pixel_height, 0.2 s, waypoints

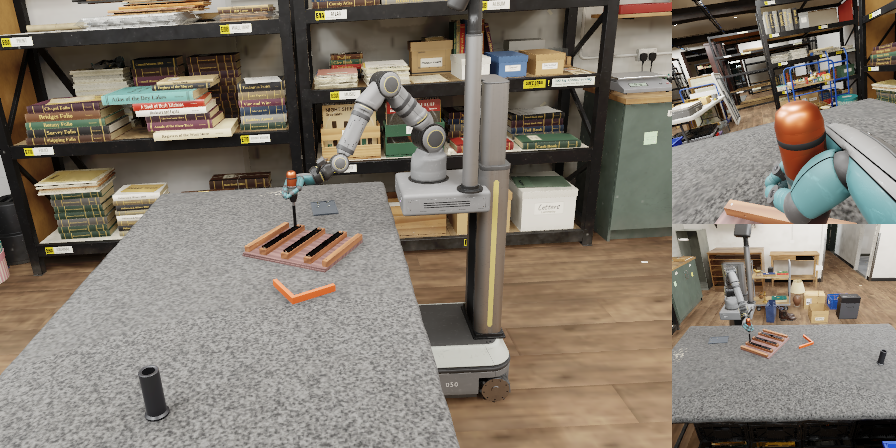R -204 586 1795, -49 52 -69, -84 -9 53, 0, tips 12 27 101, 17 34 102, 4 36 101. Base. Camera 743, -2 36 93, 100 6 0

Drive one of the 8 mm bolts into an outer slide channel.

R284195155500500500500t503511497i497487493m500500500
